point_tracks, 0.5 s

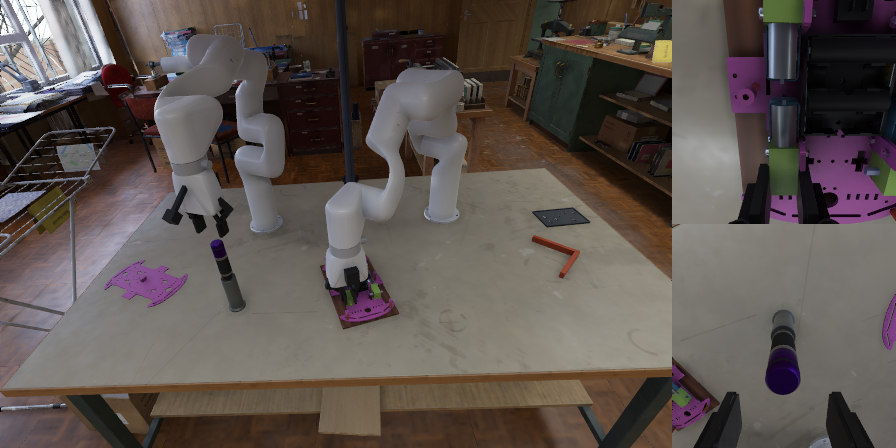R -303 4 845, 8 83 55, -93 -14 34, 60. L 34 184 924, 8 83 55, 96 -21 18, 18. Camera 724, -8 -83 -55
0: (195.1, 180.0, 0.778)
1: (223.5, 226.8, 0.831)
2: (196.7, 222.3, 0.858)
10: (345.1, 257.4, 0.857)
11: (354.7, 290.8, 0.927)
12: (341.0, 294.3, 0.920)

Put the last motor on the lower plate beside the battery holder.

10: (345.0, 257.4, 0.857)
11: (357.0, 290.2, 0.928)
12: (338.8, 294.9, 0.919)
